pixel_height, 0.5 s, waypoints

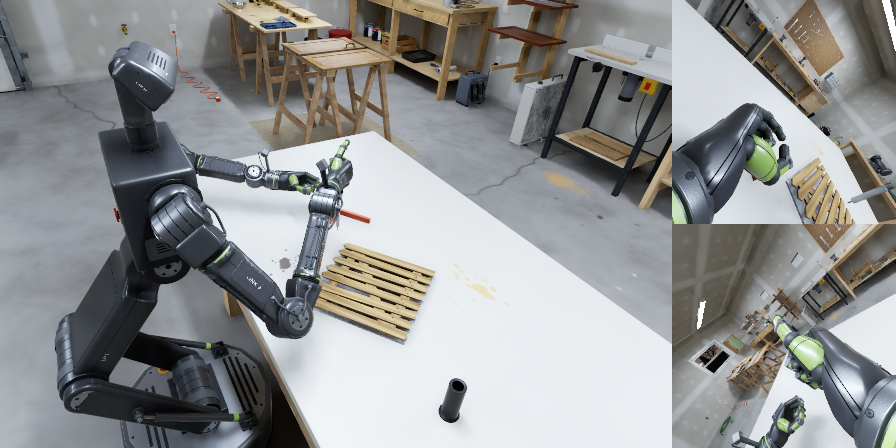R 1 607 1158, -43 3 90, 90 -11 43, 0, tips 68 93 79, 22 38 70, 6 32 59, -11 29 57, -27 38 69. L -39 798 1292, 73 9 -68, -68 -6 -73, 0, tips 17 -37 106, 18 -58 108, 7 -43 74, -10 -40 66, -22 -39 59. Base. Camera 942, 2 59 81, 100 -4 0

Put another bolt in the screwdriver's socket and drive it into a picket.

R327184277510511498501t496502500i501501495m500504497r499502497l500501498 L301181106553512544501t500500500i500500500m500501499r500500500l500500500 B500500500
